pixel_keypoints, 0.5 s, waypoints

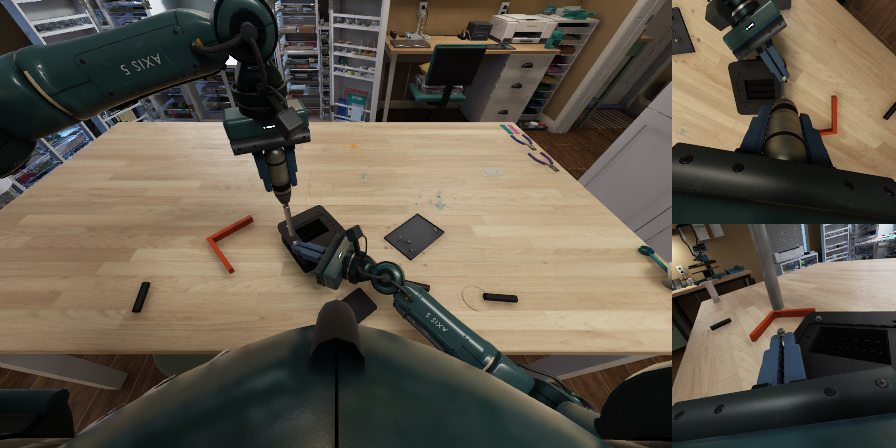R -85 54 541, -90 -24 36, 42 -67 61, 3. L -97 -76 412, 1 67 74, -94 26 -22, 33. Base. Head 0 48. Camera 1278, 0 -67 -74

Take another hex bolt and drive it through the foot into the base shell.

R511559508460544507467529514 L430337506440443513450439495 B500500500 E500500
